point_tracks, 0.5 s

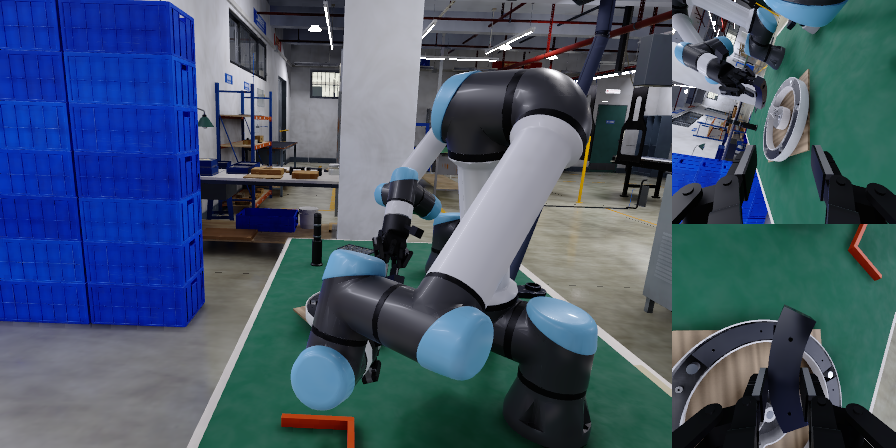R 140 124 1150, -20 92 -33, -78 -35 -51, 28. L 60 201 800, 28 4 96, 28 95 -13, 49. Camera 542, 3 -97 -23
0: (395.0, 227.8, 1.189)
1: (394.5, 272.5, 1.162)
2: (381.4, 267.2, 1.138)
10: (351.9, 347.6, 0.685)
11: (373.1, 351.1, 0.795)
12: (362.5, 314.4, 0.804)

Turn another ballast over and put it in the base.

0: (405.1, 236.3, 1.229)
1: (404.0, 277.5, 1.249)
2: (398.1, 277.7, 1.241)
10: (359.5, 362.3, 0.591)
11: (376.5, 405.5, 0.670)
12: (371.9, 360.7, 0.707)
